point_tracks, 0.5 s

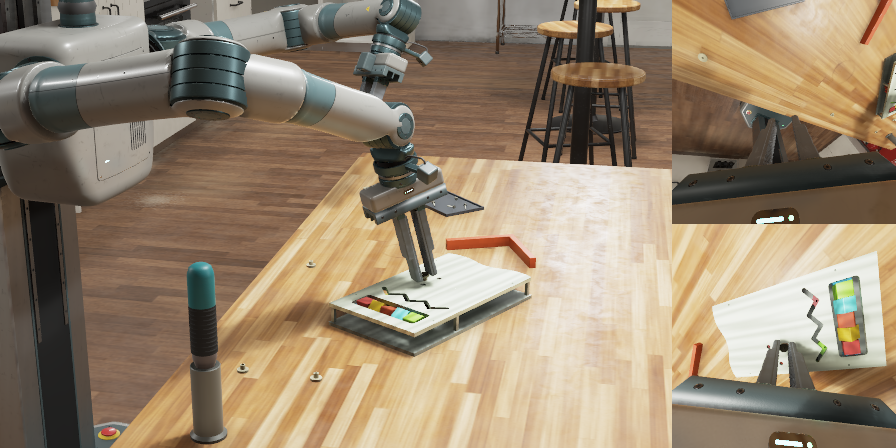R 142 75 1826, 25 88 41, -88 38 -29, 16. L 42 -182 2256, -33 94 -3, 44 12 -89, 30. Base. Camera 720, -1 -95 -32
0: (405.2, 203.9, 1.777)
1: (431.2, 264.7, 1.831)
2: (412.4, 273.4, 1.821)
10: (375.8, 76.9, 2.260)
11: (361.8, 133.5, 2.234)
12: (350.4, 132.2, 2.278)
base: (0.000, 0.000, 0.000)

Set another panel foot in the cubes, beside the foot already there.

0: (404.8, 204.3, 1.778)
1: (426.6, 266.9, 1.830)
2: (416.1, 271.7, 1.824)
10: (369.8, 89.4, 2.361)
11: (368.1, 147.7, 2.368)
12: (361.5, 143.1, 2.414)
